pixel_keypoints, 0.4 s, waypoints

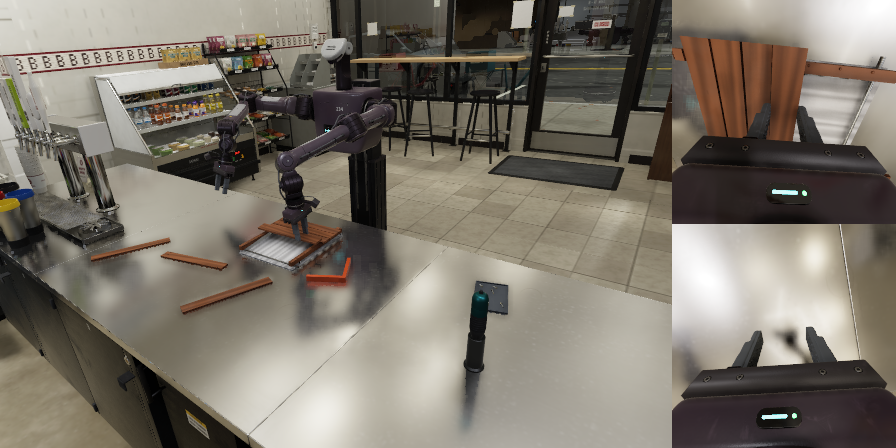R -532 -159 1948, -21 96 21, -68 -29 67, 60. L -128 38 1573, 12 86 49, -56 47 -68, 36. Base. Camera 751, -6 -91 -42

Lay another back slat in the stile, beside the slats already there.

R389409500 L460477503463520511467516496 B500500500
